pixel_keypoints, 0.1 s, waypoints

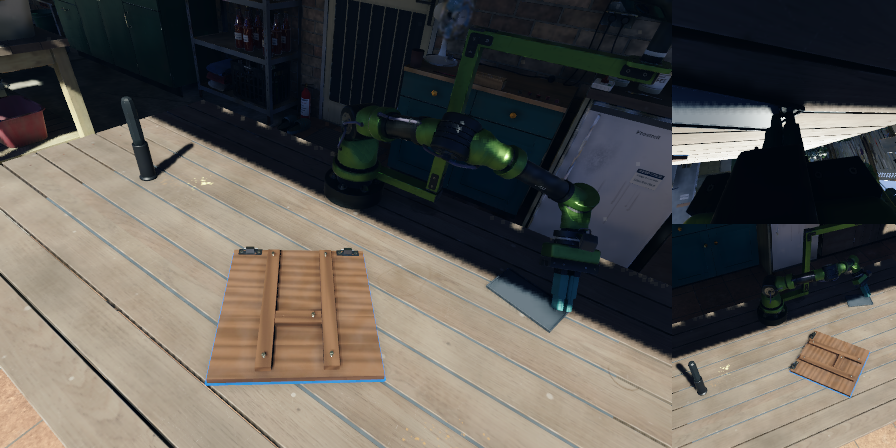R 469 167 769, -15 99 0, 99 15 -7, 6. Camera 593, 8 -78 -62

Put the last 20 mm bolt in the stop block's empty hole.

R731533499718616500727620500
